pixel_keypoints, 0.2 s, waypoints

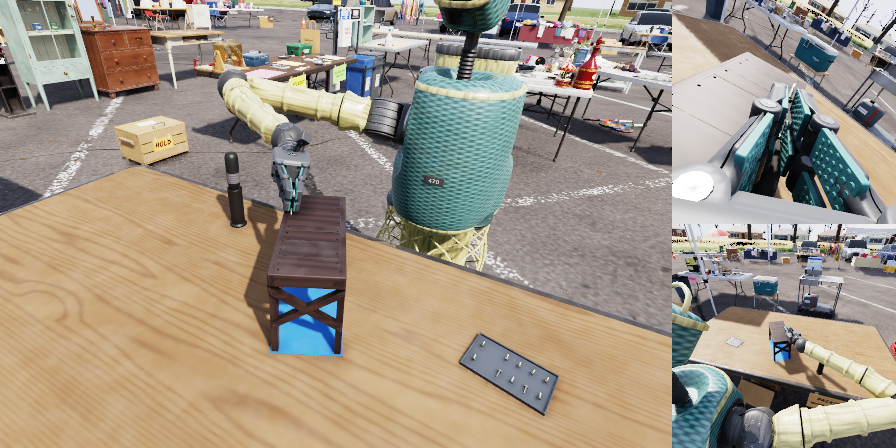R -87 -55 730, 13 65 -74, -97 -8 -24, 6. Base. Camera 564, 5 -85 -53

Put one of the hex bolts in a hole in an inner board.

R454411501460459500450458502
